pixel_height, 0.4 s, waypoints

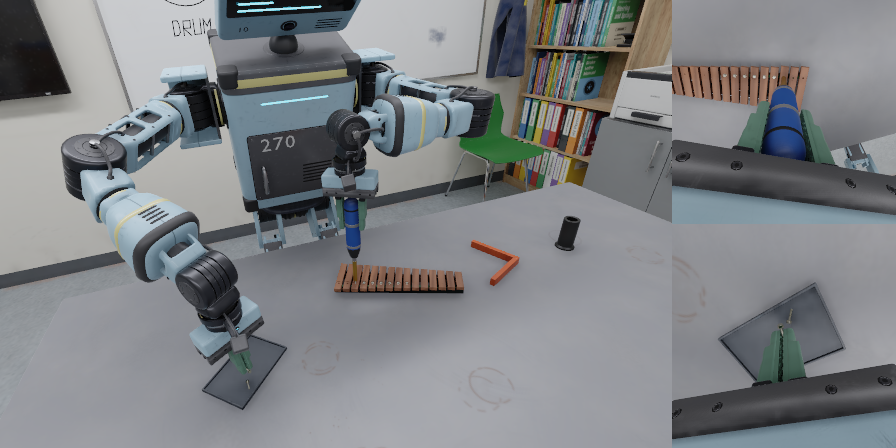R -209 541 450, 7 100 3, -68 7 -73, 2. L 11 386 689, 0 100 0, -96 0 28, 34. Base. Camera 585, -3 49 87, 100 7 0

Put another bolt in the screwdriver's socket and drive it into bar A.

R270322073505451467498 L352223196500500500486 B500500500
